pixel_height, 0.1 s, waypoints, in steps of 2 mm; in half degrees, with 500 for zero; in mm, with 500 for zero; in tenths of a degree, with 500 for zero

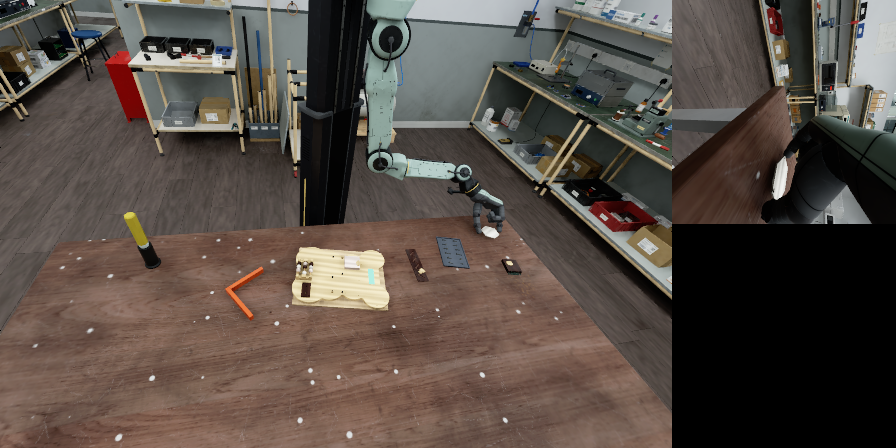R 707 813 905, 13 69 -71, 98 0 18, 49, tips 20 9 149, 20 102 150, 8 52 90, -14 49 80. Base. Camera 1592, 6 68 73, 100 -9 0

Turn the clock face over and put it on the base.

R488228389500500500493t500505500i500496500m500500500r500500501 B500500500
